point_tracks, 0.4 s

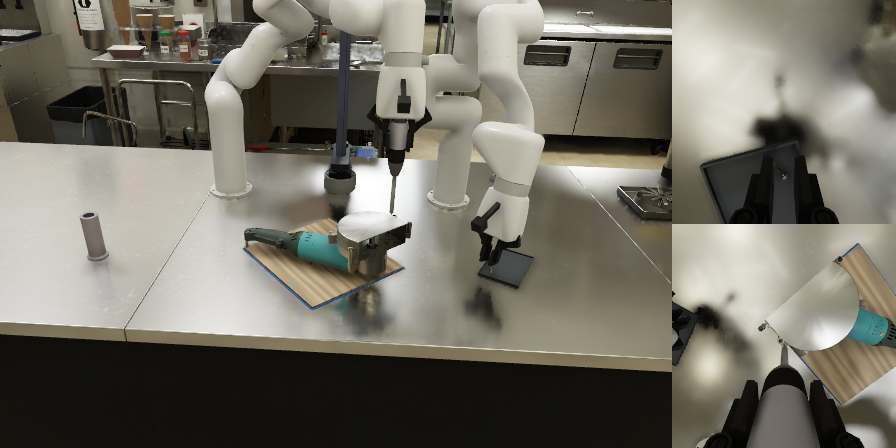R 133 -181 1100, -3 95 31, -100 -4 4, 38. L 356 67 1176, -18 92 35, -67 -37 65, 15. Camera 674, 3 -88 -48
0: (400.7, 80.9, 1.063)
1: (410.3, 139.2, 1.099)
2: (383.5, 138.3, 1.101)
10: (505.1, 203.2, 1.134)
11: (483.3, 248.9, 1.187)
12: (496.4, 255.1, 1.164)

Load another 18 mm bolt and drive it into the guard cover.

0: (400.7, 81.1, 1.062)
1: (401.6, 139.1, 1.099)
2: (392.2, 138.8, 1.100)
10: (505.2, 203.2, 1.134)
11: (483.3, 248.9, 1.187)
12: (496.5, 255.1, 1.164)
